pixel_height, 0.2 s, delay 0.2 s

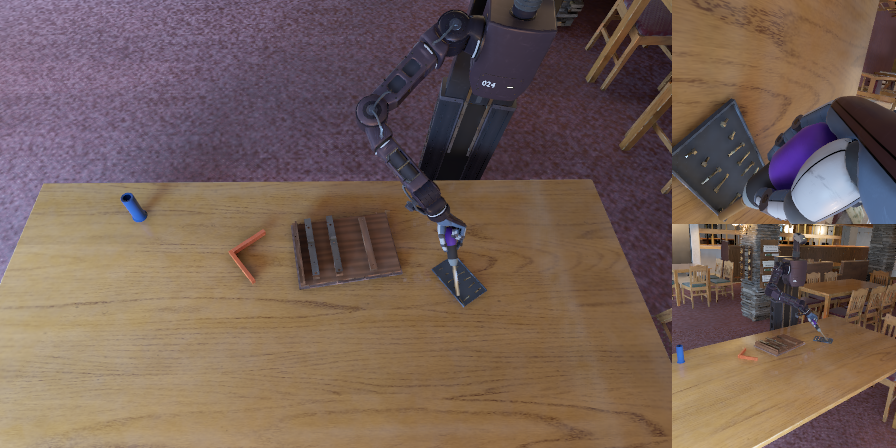R 354 1071 584, 11 70 -70, 86 29 42, 22, tips 14 23 104, 21 55 105, 5 58 105, -8 36 47, -18 35 43. Base. Camera 1180, 1 85 52, 100 -2 0

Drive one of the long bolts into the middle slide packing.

R446243087478488514485t501515496i499494498m500493498r500500500l500500500 B500500500
